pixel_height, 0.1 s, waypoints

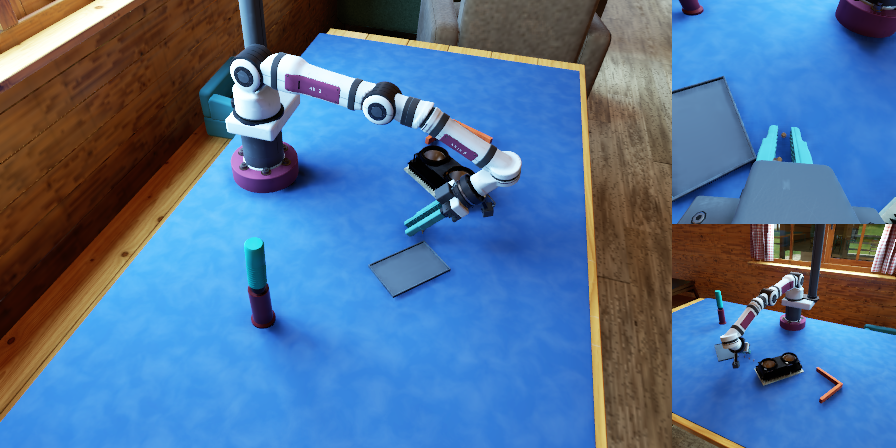R 174 797 791, -70 71 3, 3 -1 100, 16. Camera 814, 0 71 71, 100 0 0

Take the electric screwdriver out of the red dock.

R410226017500500500496
